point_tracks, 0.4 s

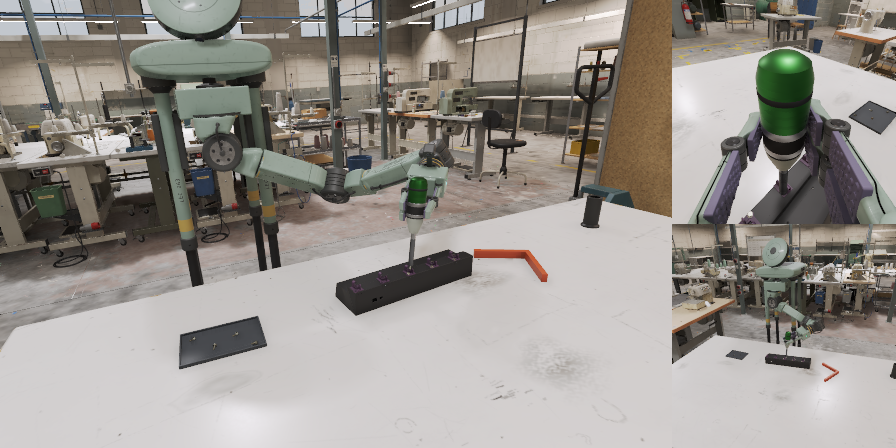R 162 -31 768, -37 56 -74, -93 -15 35, 37. Base. Camera 429, -6 -94 -34
0: (426.1, 179.7, 0.857)
1: (429.1, 209.5, 0.758)
2: (401.2, 205.9, 0.778)
base: (0.000, 0.000, 0.000)

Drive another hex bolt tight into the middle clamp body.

0: (425.7, 180.6, 0.858)
1: (424.5, 209.9, 0.762)
2: (404.7, 207.3, 0.776)
